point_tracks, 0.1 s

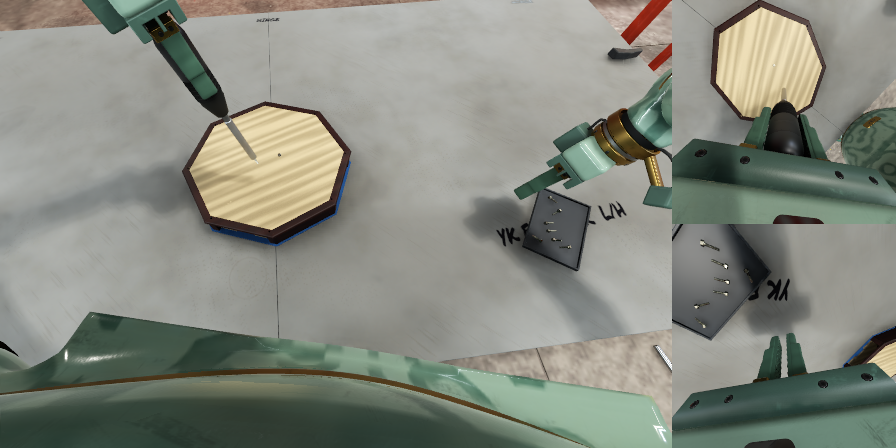R 324 -58 475, -33 37 87, -81 36 -46, 9. L -172 -183 349, 20 45 87, 54 69 -48, 36. Base. Camera 486, 0 -43 -90
0: (609.4, 145.0, 0.371)
1: (530.4, 186.0, 0.481)
2: (521.8, 191.2, 0.468)
10: (111.1, -47.2, 0.245)
11: (204.6, 87.1, 0.336)
12: (191.1, 67.1, 0.363)
base: (0.000, 0.000, 0.000)

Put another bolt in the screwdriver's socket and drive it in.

0: (614.8, 149.3, 0.378)
1: (538.5, 187.4, 0.491)
2: (534.2, 198.1, 0.478)
10: (77.0, -46.5, 0.248)
11: (170.5, 83.0, 0.347)
12: (162.8, 69.7, 0.362)
